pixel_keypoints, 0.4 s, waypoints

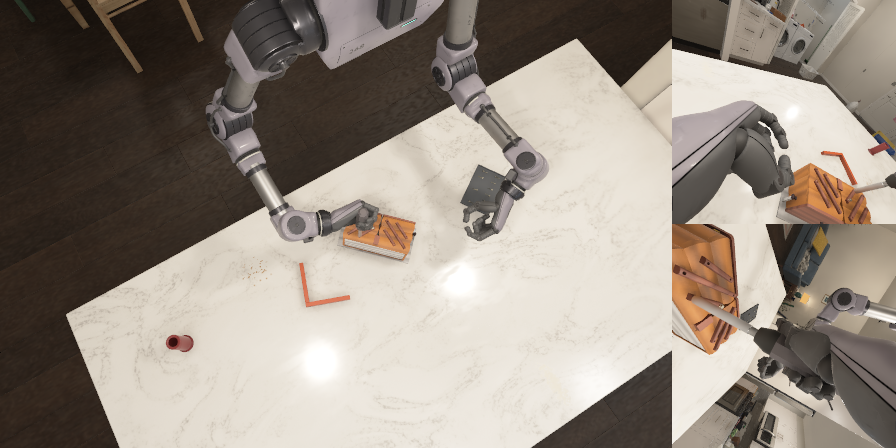R 112 18 1150, 86 50 9, 45 -84 31, 0, tips 63 97 78, 21 34 78, 5 29 63, -10 29 60, -27 40 72. L 338 4 1204, -88 23 42, -22 -97 6, 1, tips 15 -35 109, 22 -58 110, 5 -44 74, -11 -40 66, -27 -38 59. Base. Camera 1358, 0 -29 -96

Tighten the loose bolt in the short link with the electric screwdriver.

R501472485542510486545500486t502498502i500500496m500501496r500501497l500500498 L672485500625497500627504500t500500500i500500500m500500500r500500500l500500500
